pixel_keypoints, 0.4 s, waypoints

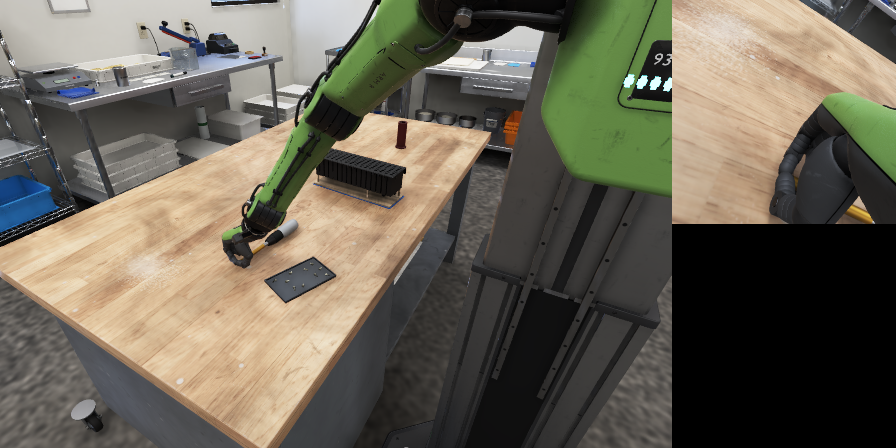R -252 106 961, -6 86 51, -77 -36 53, 0, tips 17 38 106, 19 51 108, 6 44 65, -10 42 57. Base. Camera 606, 0 -84 -54

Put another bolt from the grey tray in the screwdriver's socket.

R398501498405562500401557500t500504498i501496497m500500501r500499500 B500500500
